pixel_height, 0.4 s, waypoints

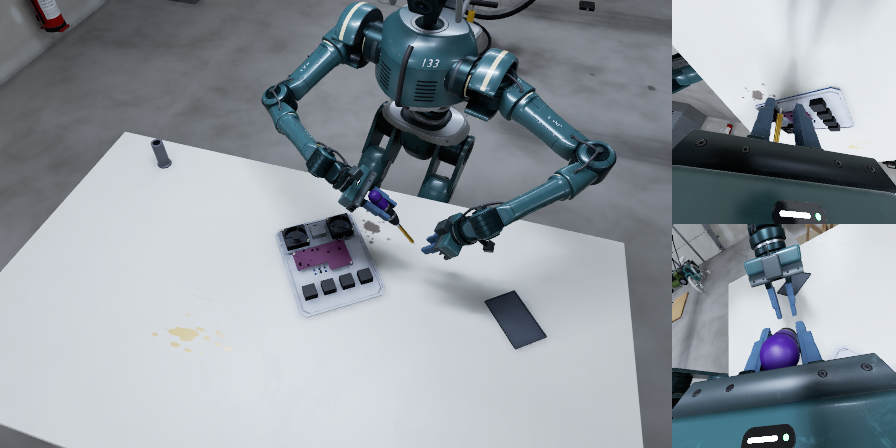R 134 914 771, 82 46 -35, -45 13 -88, 32. L 248 1005 726, -45 84 32, -48 7 -88, 26. Base. Camera 1136, 0 78 62, 100 0 0

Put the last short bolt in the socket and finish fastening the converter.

R361200231504495523468 L434244154449523478503 B500500500
